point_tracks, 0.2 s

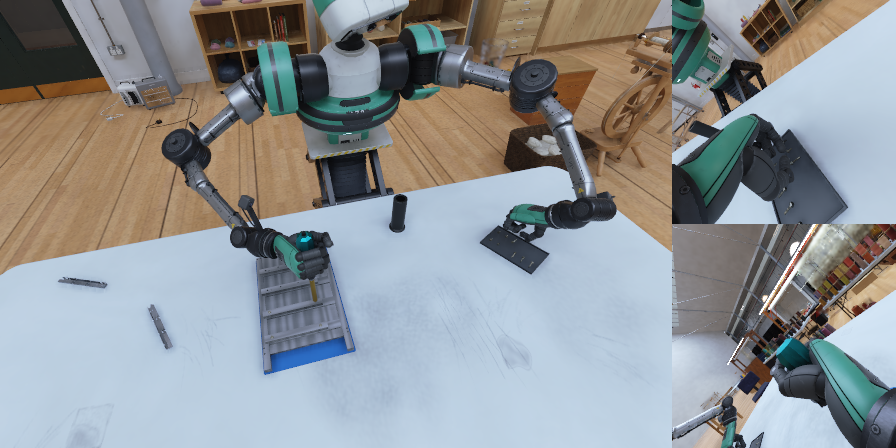R 3 42 634, 98 -18 3, 13 56 -82, 0, tips 36 65 102, 20 36 71, 6 34 71, -9 29 68, -20 28 67. L 497 30 869, -1 68 73, 48 65 -59, 0, tips 17 -36 106, 18 -57 108, 6 -44 74, -10 -40 66, -21 -39 60. Base. Camera 694, -5 -70 -71
0: (277.5, 255.0, 0.630)
1: (336.0, 241.0, 0.642)
2: (337.4, 247.1, 0.626)
3: (0.036, 0.065, 0.102)
4: (0.020, 0.036, 0.071)
5: (0.006, 0.034, 0.071)
6: (-0.009, 0.029, 0.068)
7: (-0.020, 0.028, 0.067)
10: (536.8, 202.0, 0.781)
11: (518.9, 236.3, 0.864)
12: (513.0, 231.4, 0.875)
13: (0.017, -0.036, 0.106)
14: (0.018, -0.057, 0.108)
15: (0.006, -0.044, 0.074)
16: (-0.010, -0.040, 0.066)
17: (-0.021, -0.039, 0.060)
base: (0.000, 0.000, 0.000)

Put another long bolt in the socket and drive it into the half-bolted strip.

0: (278.3, 257.0, 0.633)
1: (336.6, 243.1, 0.645)
2: (337.9, 249.3, 0.629)
3: (0.034, 0.071, 0.099)
4: (0.021, 0.045, 0.054)
5: (0.005, 0.045, 0.056)
6: (-0.010, 0.040, 0.051)
7: (-0.021, 0.039, 0.047)
10: (536.8, 202.3, 0.781)
11: (518.9, 236.5, 0.863)
12: (513.0, 231.6, 0.875)
13: (0.017, -0.037, 0.107)
16: (-0.010, -0.040, 0.065)
